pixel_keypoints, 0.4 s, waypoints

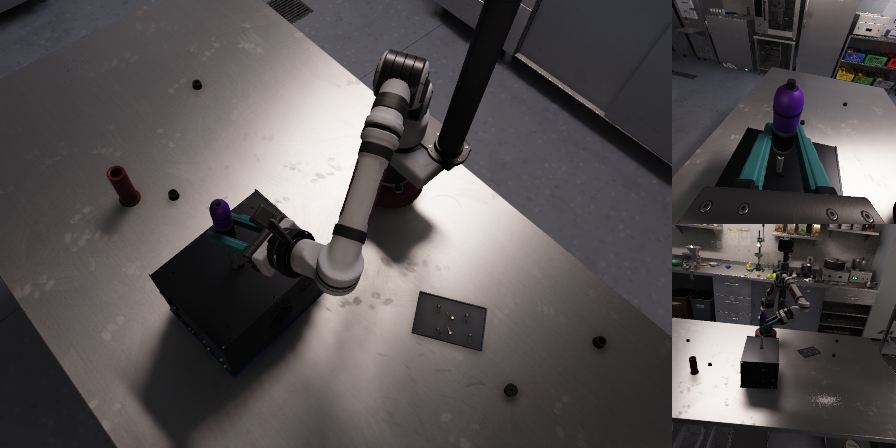R -180 6 848, -76 -22 62, 56 -71 43, 30. Camera 1078, 4 -48 -88

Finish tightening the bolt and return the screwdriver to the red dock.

R438532499383511507391497492
